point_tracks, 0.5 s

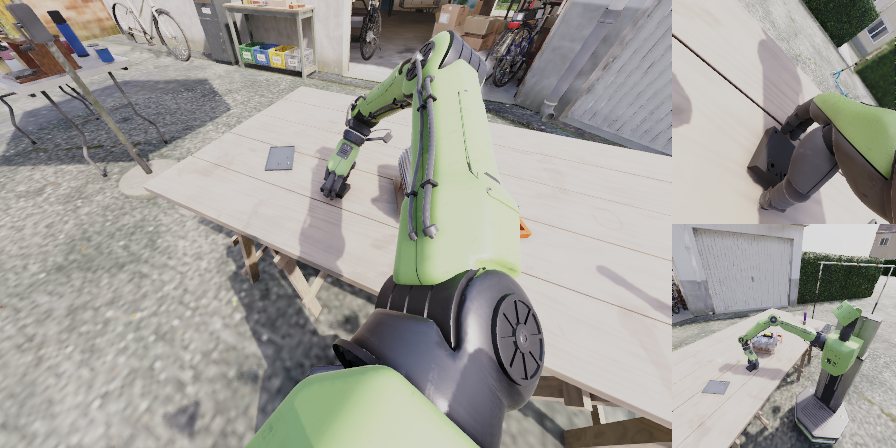R 6 -115 696, -19 56 81, -50 65 -56, 76, tips 15 1 124, 23 93 125, 6 92 125, -10 40 66. Base. Head -48 50. Camera 477, 0 -64 -77
0: (345.6, 154.9, 0.599)
1: (344.3, 177.5, 0.723)
2: (328.9, 194.9, 0.669)
3: (0.015, 0.001, 0.124)
4: (0.023, 0.093, 0.125)
5: (0.006, 0.092, 0.125)
6: (-0.010, 0.040, 0.066)
base: (0.000, 0.000, 0.000)
head: (-0.838, 0.871)

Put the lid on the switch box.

0: (345.6, 155.2, 0.598)
1: (343.5, 178.7, 0.719)
2: (330.0, 194.0, 0.672)
3: (0.015, 0.007, 0.124)
4: (0.023, 0.085, 0.125)
5: (0.006, 0.086, 0.125)
head: (-0.836, 0.872)
